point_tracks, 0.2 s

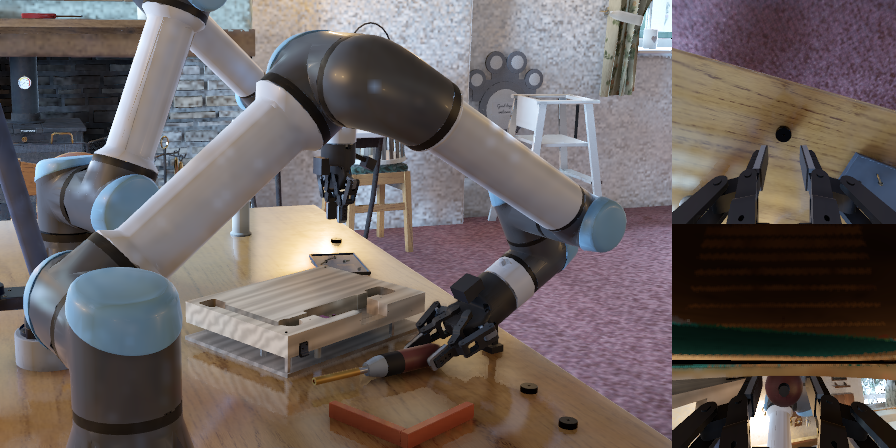R 136 185 1459, -74 56 -37, 55 19 -81, 48. L 2 -30 2174, -2 98 21, 56 19 -81, 35. Camera 525, 2 -97 -22
0: (484.6, 301.5, 1.504)
1: (413.9, 342.9, 1.487)
2: (443.0, 356.7, 1.432)
10: (337.1, 154.5, 2.149)
11: (342.9, 211.4, 2.152)
12: (328.8, 206.8, 2.197)

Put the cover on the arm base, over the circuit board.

0: (484.7, 301.0, 1.504)
1: (414.0, 342.4, 1.487)
2: (443.1, 356.1, 1.432)
